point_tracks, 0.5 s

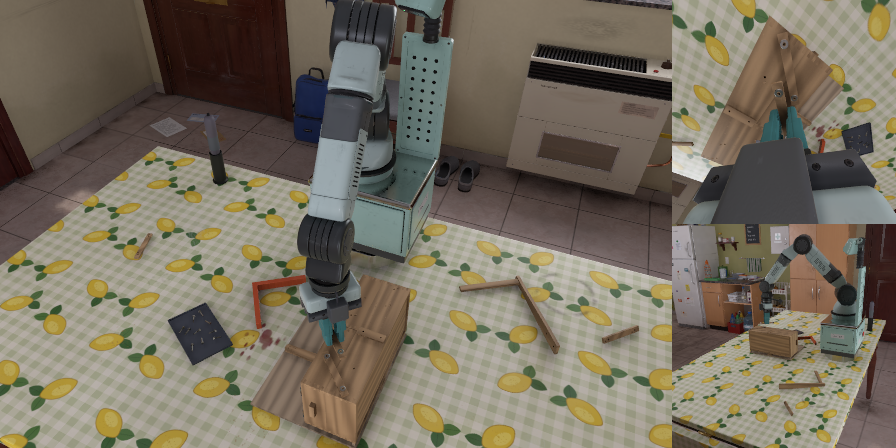R -5 199 970, 4 80 60, -93 25 -26, 12. Camera 1735, -2 -76 -64
0: (328.7, 284.9, 0.897)
1: (340.3, 330.5, 0.974)
2: (323.7, 335.8, 0.966)

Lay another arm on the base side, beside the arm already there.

0: (344.0, 298.2, 0.899)
1: (352.0, 340.3, 0.980)
2: (337.8, 345.4, 0.972)
